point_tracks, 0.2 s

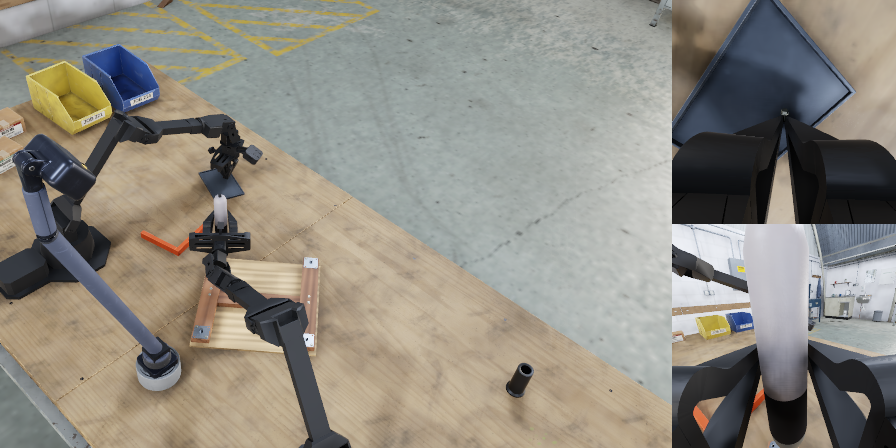R -297 -23 1654, -10 -71 69, 99 0 14, 32. L -345 -151 2034, -10 72 69, 36 -62 70, 2. Camera 1339, 10 -72 -69
0: (218.8, 248.6, 1.571)
1: (209.8, 214.0, 1.651)
2: (230.2, 214.0, 1.658)
10: (225.8, 145.1, 1.951)
11: (228.0, 173.4, 2.042)
12: (224.7, 177.3, 2.027)

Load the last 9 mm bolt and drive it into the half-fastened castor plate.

0: (218.7, 248.0, 1.570)
1: (212.0, 213.5, 1.650)
2: (228.2, 213.5, 1.656)
10: (225.7, 145.1, 1.951)
11: (227.8, 173.6, 2.041)
12: (224.8, 177.1, 2.027)
